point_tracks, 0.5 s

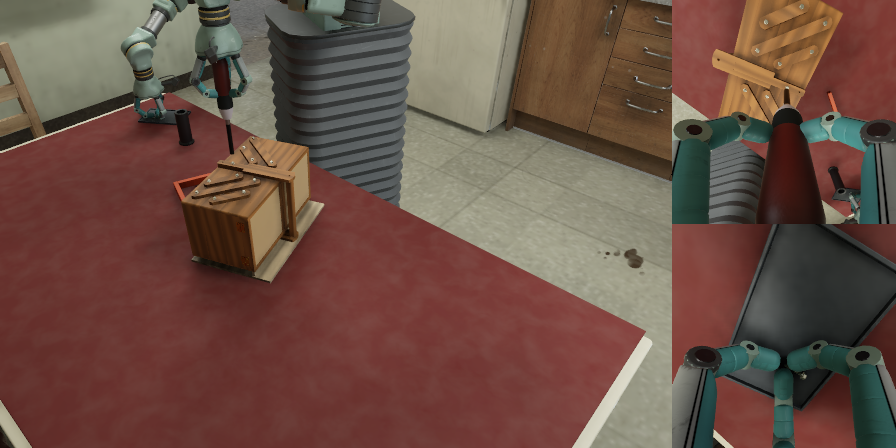R -603 -360 1838, 3 72 69, -22 68 -70, 9, tips 0 -13 132, 11 6 131, -11 6 131. L -232 -271 1151, 2 81 59, -85 32 -42, 25, tips 0 23 132, 18 -9 131, -17 -8 132. Base. Camera 835, -1 -79 -61
0: (146.2, 83.9, 1.755)
1: (157.5, 113.7, 1.848)
2: (153.6, 118.3, 1.828)
3: (0.000, -0.013, 0.132)
4: (0.011, 0.006, 0.131)
5: (-0.011, 0.006, 0.131)
10: (216.8, 36.8, 1.080)
11: (214.9, 96.6, 1.142)
12: (234.9, 91.9, 1.160)
13: (0.000, 0.023, 0.132)
14: (0.018, -0.009, 0.131)
15: (-0.017, -0.008, 0.132)
base: (0.000, 0.000, 0.000)

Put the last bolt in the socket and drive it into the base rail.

0: (146.5, 85.3, 1.758)
1: (157.3, 115.6, 1.848)
2: (154.6, 118.8, 1.834)
3: (0.000, -0.010, 0.131)
4: (0.007, 0.004, 0.130)
5: (-0.007, 0.004, 0.130)
10: (216.5, 36.2, 1.080)
11: (217.9, 95.3, 1.144)
12: (231.4, 92.1, 1.157)
13: (0.000, 0.007, 0.120)
14: (0.000, 0.004, 0.115)
15: (-0.003, 0.001, 0.121)
